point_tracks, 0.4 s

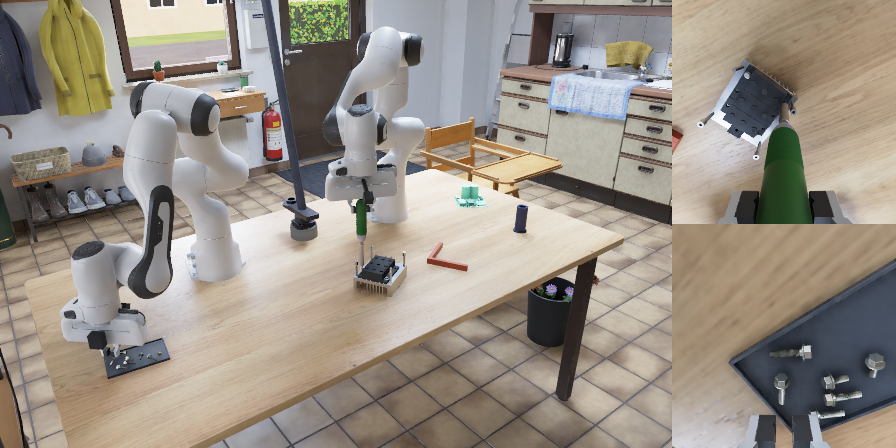R -553 312 1303, 0 91 41, 100 4 -9, 10. L 72 -45 1510, 3 92 40, -99 10 -14, 30. Camera 845, -3 -91 -41
0: (100.6, 308.9, 1.253)
1: (103.6, 349.8, 1.304)
2: (115.3, 350.6, 1.301)
10: (359.7, 166.9, 1.462)
11: (351.6, 208.1, 1.506)
12: (369.0, 206.5, 1.513)

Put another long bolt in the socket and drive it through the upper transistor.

0: (100.0, 313.1, 1.259)
1: (104.3, 354.0, 1.310)
2: (115.8, 354.6, 1.306)
10: (360.1, 168.8, 1.464)
11: (357.1, 209.4, 1.511)
12: (364.1, 208.7, 1.514)
